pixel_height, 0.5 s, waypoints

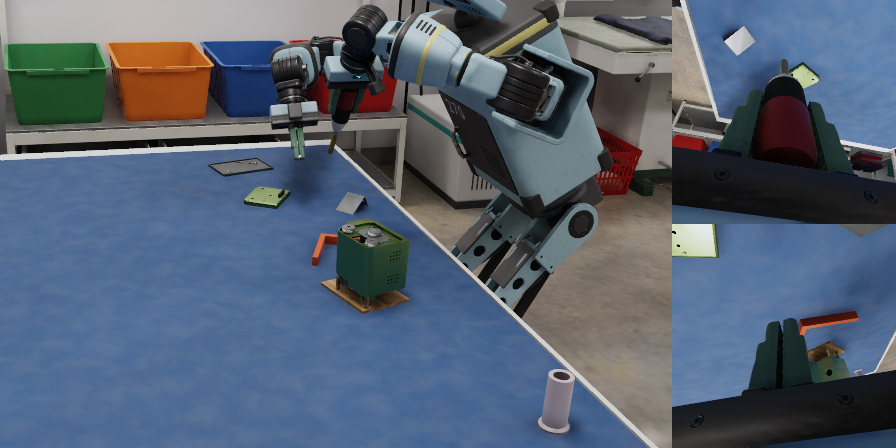R -53 672 2110, 18 83 -53, 98 -10 16, 2. L 39 491 1878, -15 86 48, -95 0 -31, 37. Base. Camera 807, 2 37 93, 100 -5 0

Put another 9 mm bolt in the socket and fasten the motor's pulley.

R317155167472487503501 L342105318499501500463 B500500500
